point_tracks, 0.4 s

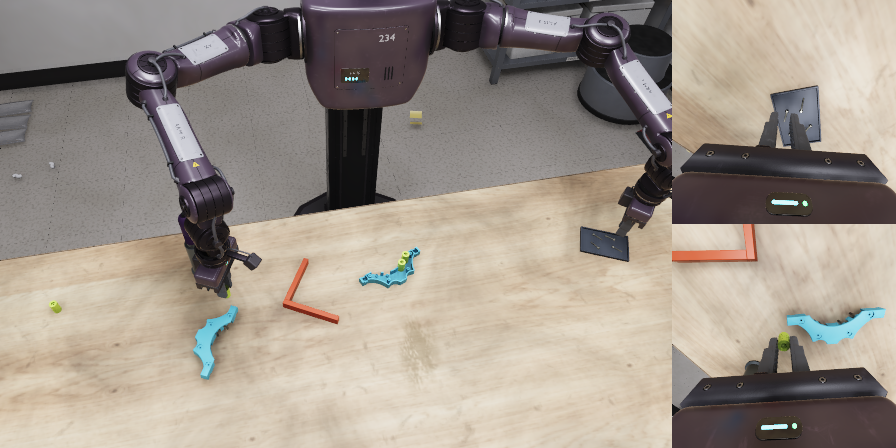R -240 137 1191, 0 62 79, -26 76 -60, 16. L 696 10 1338, -3 60 80, -53 67 -52, 16. Base. Camera 1108, 0 -62 -79
0: (214.0, 254.8, 1.096)
1: (226.5, 279.8, 1.201)
2: (220.1, 293.7, 1.180)
10: (646.2, 195.1, 1.243)
11: (620.6, 232.0, 1.329)
12: (624.5, 222.0, 1.348)
base: (0.000, 0.000, 0.000)

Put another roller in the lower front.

0: (261.8, 252.9, 1.096)
1: (268.4, 280.8, 1.197)
2: (266.7, 288.9, 1.184)
10: (646.2, 195.2, 1.243)
11: (620.7, 232.1, 1.329)
12: (624.5, 222.1, 1.348)
base: (0.000, 0.000, 0.001)
